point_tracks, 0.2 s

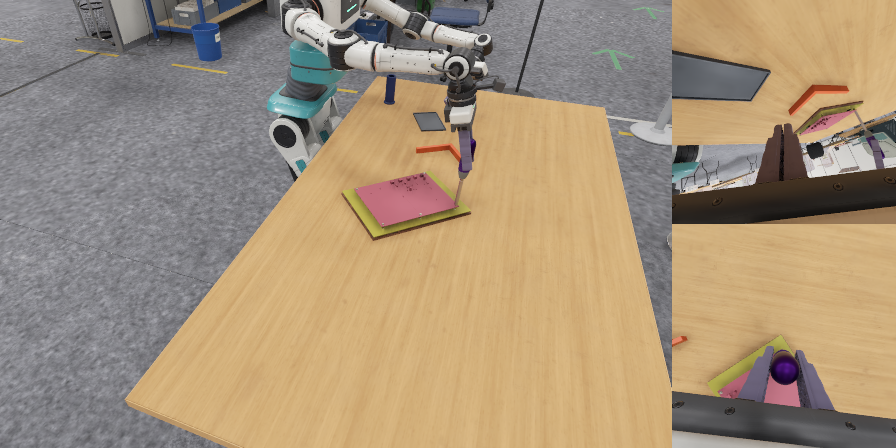R 350 -165 1142, 25 79 56, -34 61 -72, 32. L 410 -447 1567, -53 84 -12, 67 33 -66, 2. Base. Camera 783, 0 -76 -64
0: (463.4, 118.5, 1.075)
1: (468.2, 155.7, 1.161)
2: (465.9, 165.7, 1.123)
10: (464.3, 73.7, 1.581)
11: (450.5, 100.4, 1.559)
12: (445.4, 99.5, 1.574)
base: (0.000, 0.000, 0.000)

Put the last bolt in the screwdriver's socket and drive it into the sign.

0: (463.0, 121.1, 1.079)
1: (467.0, 160.9, 1.154)
2: (466.1, 164.8, 1.139)
10: (465.0, 74.7, 1.588)
11: (452.5, 99.3, 1.552)
12: (446.8, 98.3, 1.565)
